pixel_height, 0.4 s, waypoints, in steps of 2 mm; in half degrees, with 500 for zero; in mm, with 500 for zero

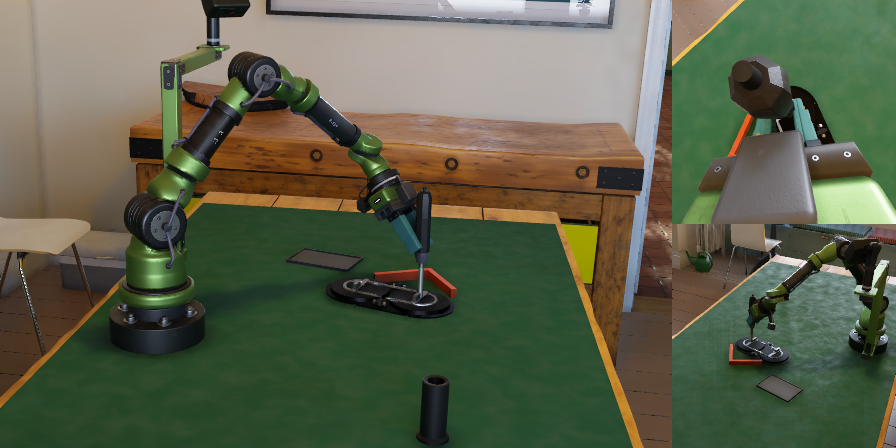R 178 561 1767, 50 77 -40, -63 0 -78, 28. Camera 1449, 1 29 96, 100 -3 0

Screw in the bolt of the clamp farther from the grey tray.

R412240444487501487472
